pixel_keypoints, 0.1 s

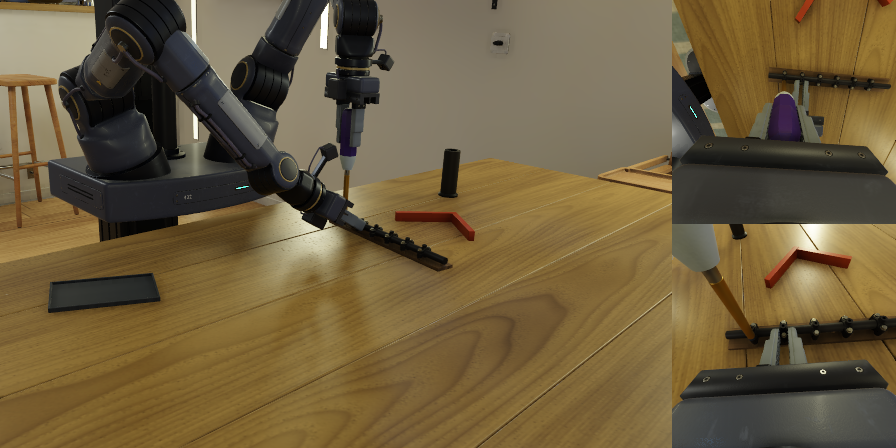R 38 -3 1260, 65 38 65, 60 27 -75, 11. L 24 -165 1247, -6 95 31, 60 28 -75, 31. Base. Camera 397, 5 -95 -30

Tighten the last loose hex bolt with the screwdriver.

R477460500514495498522501502 L516280502515375511508373492 B500500500
